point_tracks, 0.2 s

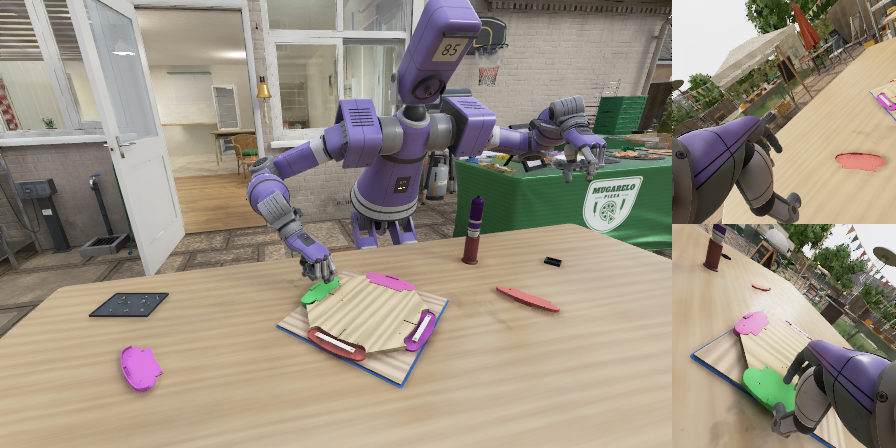R -44 150 802, 9 95 31, 83 10 -56, 17, tips 16 24 114, 17 69 115, 6 44 71, -10 40 63. L 617 -114 778, -1 99 11, 12 -11 99, 41, tips 15 -8 118, 15 -86 119, 6 -43 74, -10 -40 66. Base. Camera 464, -3 -93 -36
0: (313.1, 237.5, 0.764)
1: (312.8, 278.7, 0.812)
2: (324.1, 281.6, 0.791)
3: (0.016, 0.024, 0.114)
4: (0.017, 0.069, 0.115)
5: (0.006, 0.044, 0.071)
6: (-0.010, 0.040, 0.063)
10: (581.7, 130.0, 0.765)
11: (569.5, 178.8, 0.809)
12: (585.4, 178.0, 0.748)
13: (0.015, -0.008, 0.118)
14: (0.015, -0.086, 0.119)
15: (0.006, -0.043, 0.074)
16: (-0.010, -0.040, 0.066)
base: (0.000, 0.000, 0.000)

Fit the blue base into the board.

0: (315.9, 239.5, 0.763)
1: (317.0, 281.1, 0.807)
2: (327.5, 283.5, 0.788)
3: (0.016, 0.026, 0.112)
4: (0.017, 0.069, 0.113)
5: (0.006, 0.044, 0.069)
6: (-0.010, 0.040, 0.060)
10: (581.6, 130.1, 0.765)
11: (569.5, 178.9, 0.808)
12: (585.5, 178.1, 0.748)
15: (0.006, -0.044, 0.073)
